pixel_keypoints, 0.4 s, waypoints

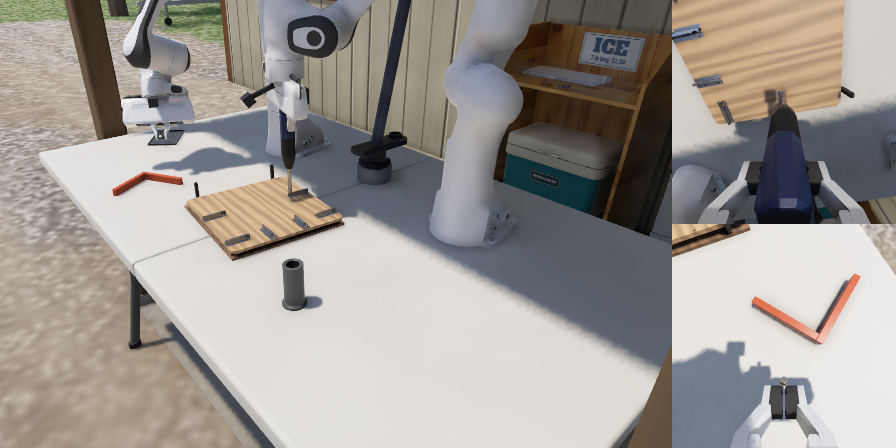R -514 -261 1466, 12 99 -10, -98 10 -18, 2. L -118 -246 1215, -1 87 49, -40 -45 80, 33. Camera 587, 0 -88 -48

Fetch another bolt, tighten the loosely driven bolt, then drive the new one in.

R322308500327366499324367501 L449274501450348490452351512
